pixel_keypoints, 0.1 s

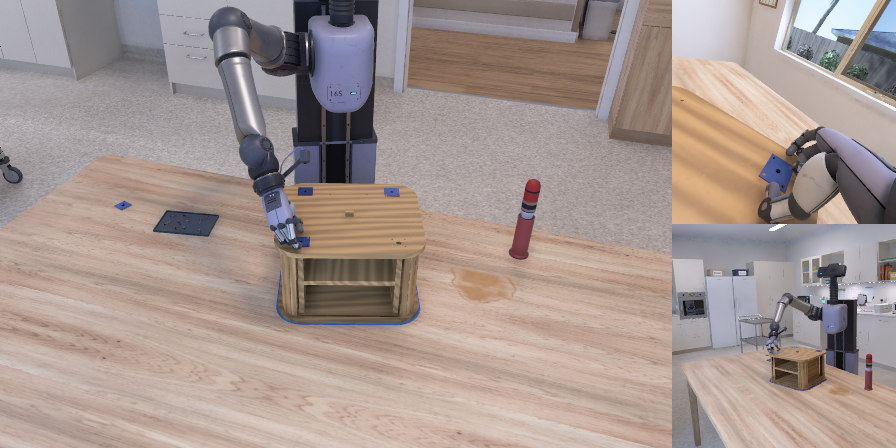R -69 33 1241, 45 74 50, 0 56 -83, 26, tips 13 13 90, 13 66 91, 5 37 61, -8 34 55. Base. Camera 912, 1 -83 -56

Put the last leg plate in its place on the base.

R424446493456503496454525491t500497500i500502500m500500501r500500500 B500500500
